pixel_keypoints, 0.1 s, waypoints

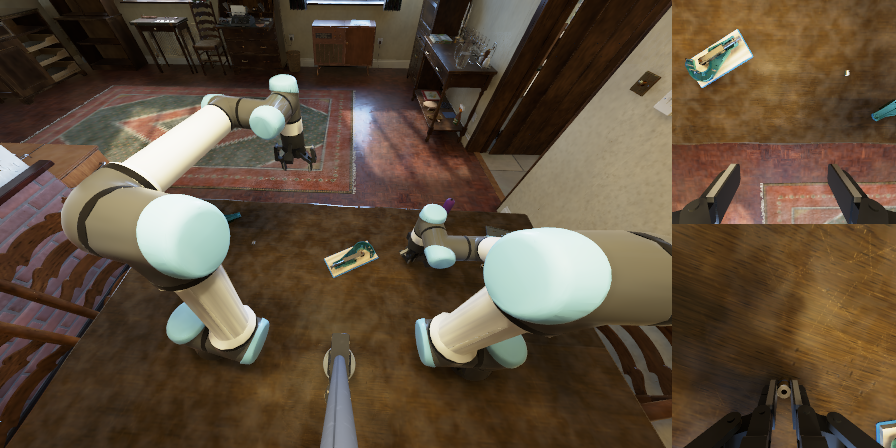R 311 141 931, 0 62 79, -96 22 -17, 14. L -144 -211 837, 0 61 79, -100 -5 4, 85. Camera 857, 0 -61 -79

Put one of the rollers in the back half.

R581525498576548497571550500 L455372500452415499469415501
